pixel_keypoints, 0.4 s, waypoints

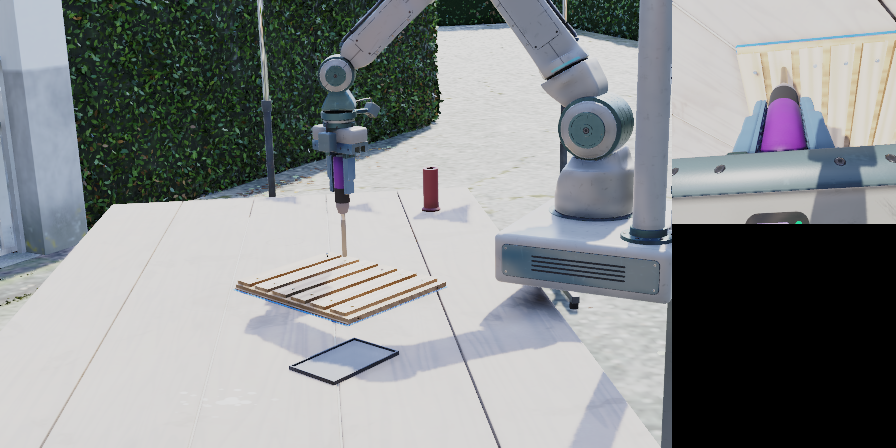R 12 -75 1892, 4 97 25, 70 15 -70, 31. Base. Camera 574, -4 -97 -25

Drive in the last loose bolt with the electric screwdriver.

R486344515486432509493433520 B500500500
